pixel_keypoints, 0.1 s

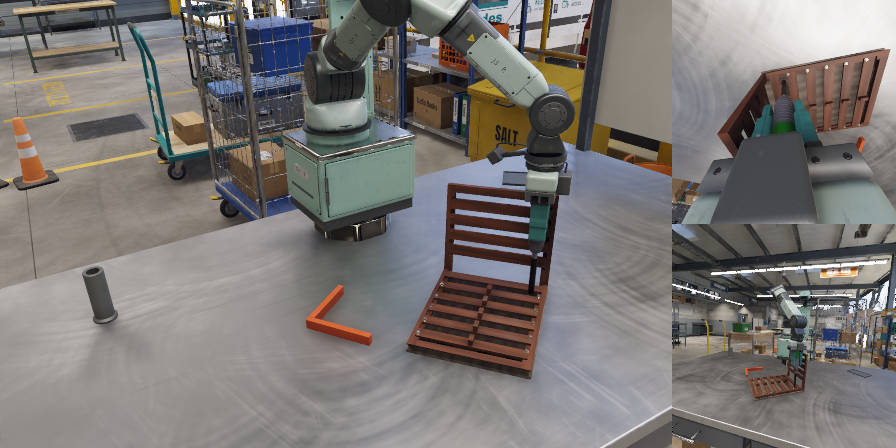R 372 10 1054, 7 90 44, -40 43 -81, 30. Camera 656, -6 -89 -44

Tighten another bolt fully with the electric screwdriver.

R706416500700504489699510512
